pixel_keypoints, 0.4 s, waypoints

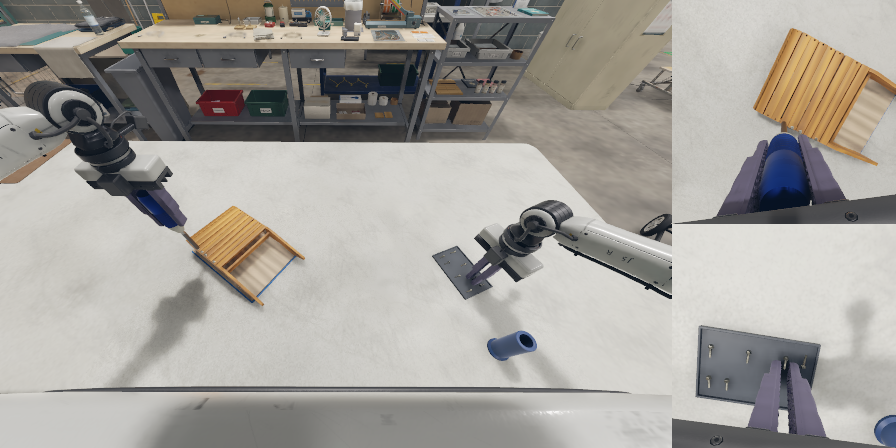R 390 152 633, -5 63 78, 39 73 -56, 9. L -391 -10 530, 0 61 79, 100 1 -1, 37. Base. Head 0 52. Camera 610, 0 -62 -79

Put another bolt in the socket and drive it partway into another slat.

R661548506631572509641588501 L298433497339491498330492497 B500500500 E500501
